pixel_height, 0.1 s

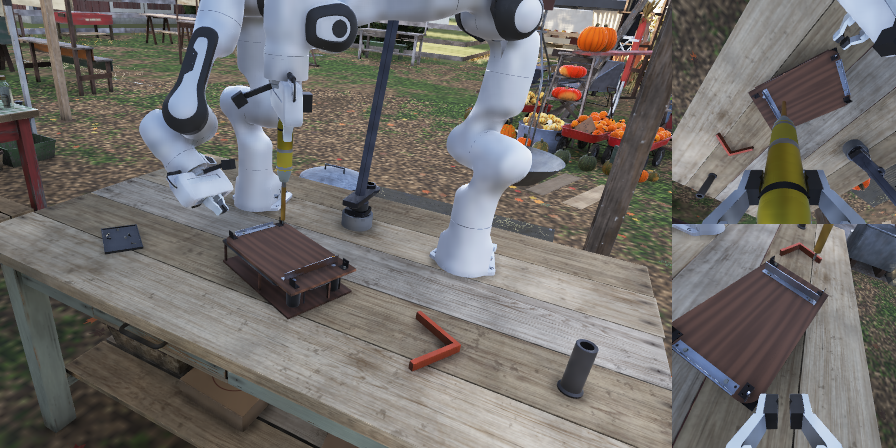R -248 480 1041, 68 65 -34, -28 -21 -94, 9. L -87 252 953, 2 100 0, -25 1 97, 34. Camera 648, 3 43 90, 100 -8 0

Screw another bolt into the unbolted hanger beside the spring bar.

R206208160496482528501 L288137390500500500466
